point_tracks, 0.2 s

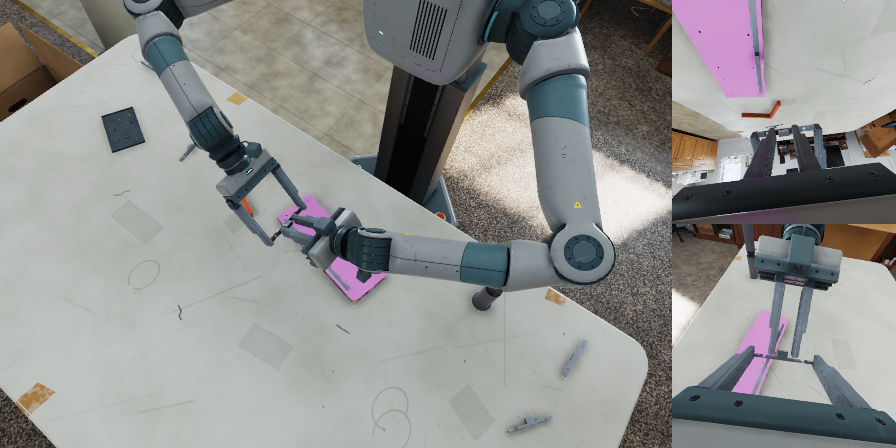R -117 -3 1009, 51 71 48, -60 70 -40, 107. L -101 4 1003, -66 -17 73, -60 70 -38, 30. Base. Camera 1056, 3 -47 -88
0: (251.9, 181.8, 0.951)
1: (301.1, 202.7, 1.034)
2: (265.2, 241.4, 0.983)
10: (324.7, 235.1, 0.916)
11: (283.4, 232.6, 0.994)
12: (297.4, 217.3, 1.013)
base: (0.000, 0.000, 0.000)

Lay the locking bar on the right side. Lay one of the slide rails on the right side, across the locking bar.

0: (251.9, 181.8, 0.951)
1: (299.7, 204.2, 1.032)
2: (266.7, 239.8, 0.985)
10: (325.1, 234.8, 0.917)
11: (287.7, 228.2, 1.000)
12: (293.3, 222.0, 1.008)
